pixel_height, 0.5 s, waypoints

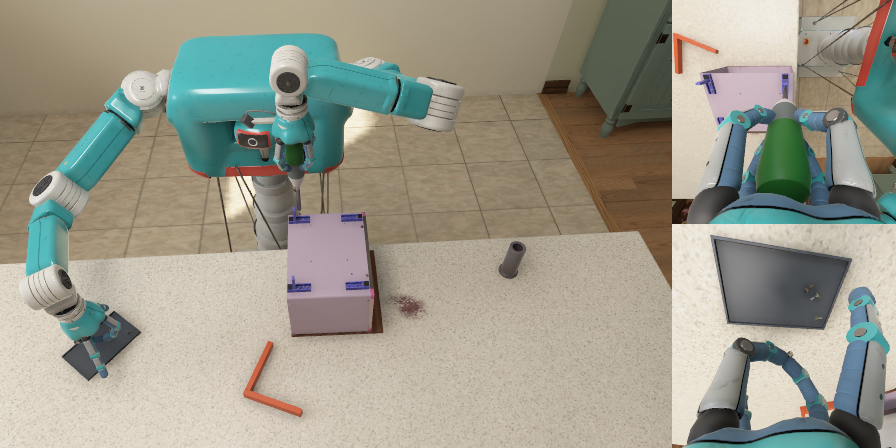R -511 1019 543, 17 99 1, 95 -16 27, 0, tips 0 -4 111, 84 0 118, 0 7 111, -83 0 119. L -89 733 800, -1 100 0, -74 -1 68, 28, tips 0 23 122, 21 0 123, 0 -18 122, -21 0 122. Base. Camera 1088, -1 76 65, 100 1 0

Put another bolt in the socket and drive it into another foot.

R126322108518556476500t500505496i492500504m500491493r498500498 L294158361499500502485t500476486i460496468m499537470r538496472
